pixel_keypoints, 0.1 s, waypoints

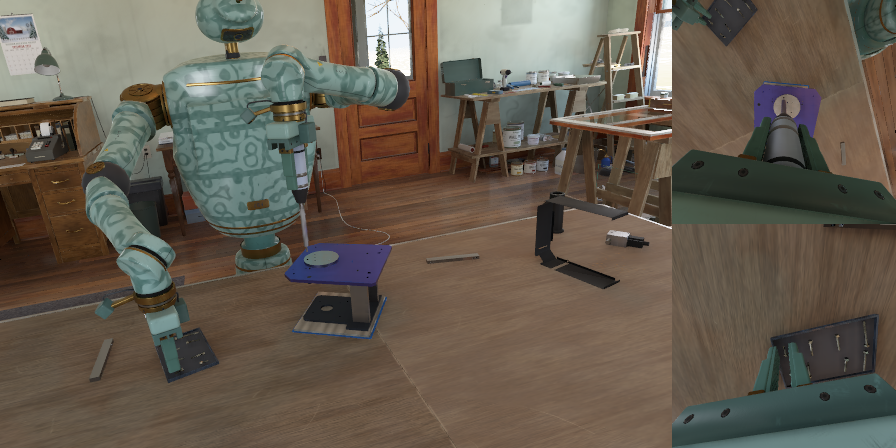R -302 254 872, 9 94 34, -48 -26 84, 15. L -76 -87 944, 9 94 34, 41 -35 84, 36. Base. Camera 537, -9 -94 -34

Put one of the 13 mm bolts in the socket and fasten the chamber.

R322617501 L455354505468439501456449510 B500500500
